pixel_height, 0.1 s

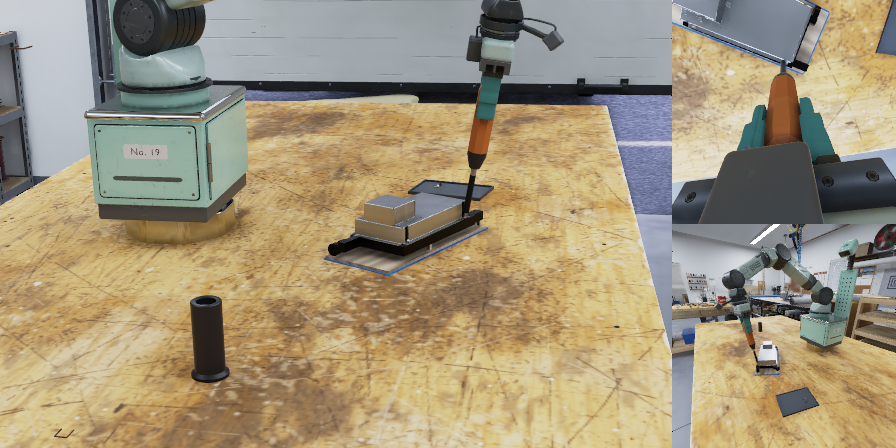R 240 342 1714, -13 98 12, 13 -11 99, 32. Camera 570, -1 30 95, 100 2 0

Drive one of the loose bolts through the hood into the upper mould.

R485107229500500500468
